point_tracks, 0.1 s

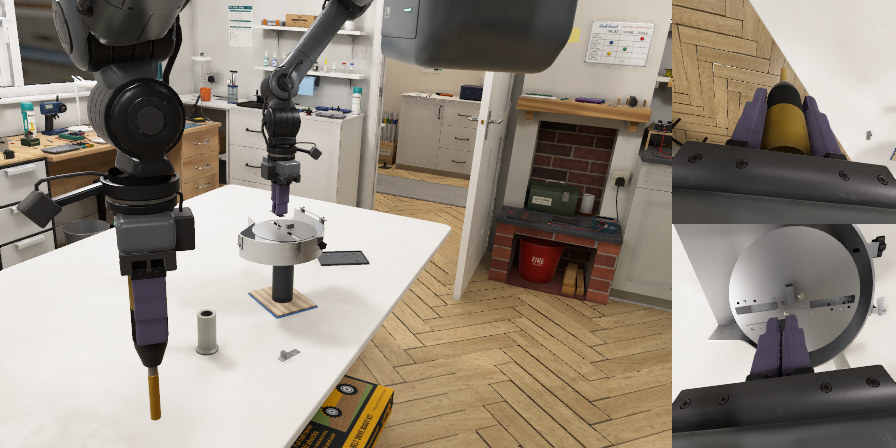R -135 -38 1321, -6 94 33, 61 30 -73, 7. L -190 98 561, -5 94 33, -37 -33 87, 36. Base. Camera 652, 6 -94 -33
0: (280.3, 158.4, 1.281)
1: (275.9, 205.8, 1.331)
2: (281.9, 208.9, 1.311)
10: (141.7, 207.1, 0.521)
11: (147.0, 306.4, 0.585)
12: (151.4, 332.9, 0.536)
base: (0.000, 0.000, 0.000)

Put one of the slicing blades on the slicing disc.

0: (280.9, 159.7, 1.304)
1: (277.3, 206.6, 1.352)
2: (281.7, 208.9, 1.337)
10: (141.3, 206.1, 0.520)
11: (146.9, 307.5, 0.581)
12: (150.5, 329.8, 0.539)
